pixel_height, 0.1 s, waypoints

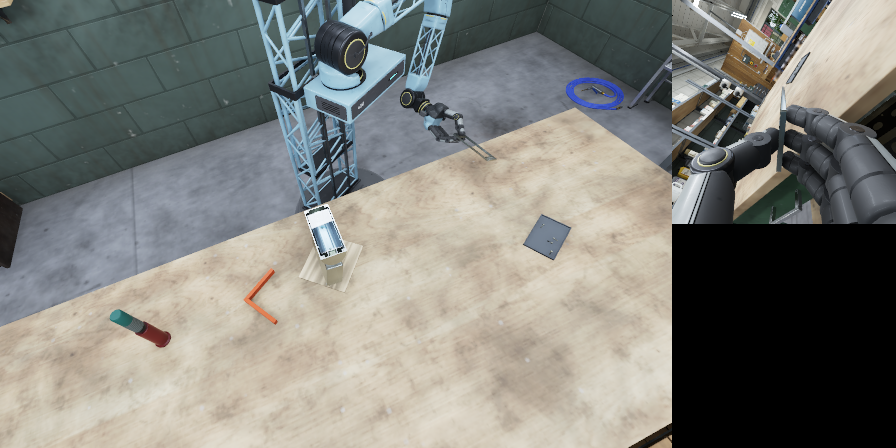R 397 920 1030, 54 7 -84, -47 85 -24, 0, tips 0 -13 175, 30 9 178, 0 8 178, -30 7 178. Base. Camera 970, -8 82 56, 100 10 0

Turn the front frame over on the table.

R458132062468499544501t500510495i500494497m500494498r500494498 B500500500
